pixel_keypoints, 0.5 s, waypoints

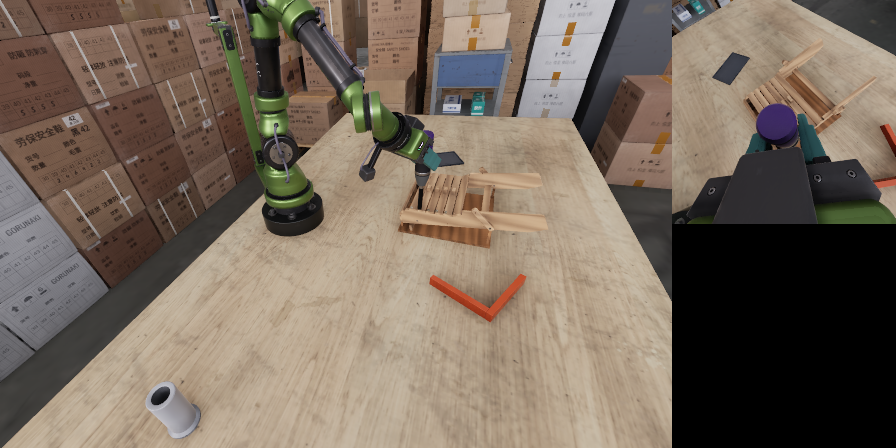R 194 -140 669, 65 20 73, 61 44 -66, 38. Camera 504, -10 -80 -60

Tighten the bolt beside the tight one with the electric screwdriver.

R560373510584404490591408527
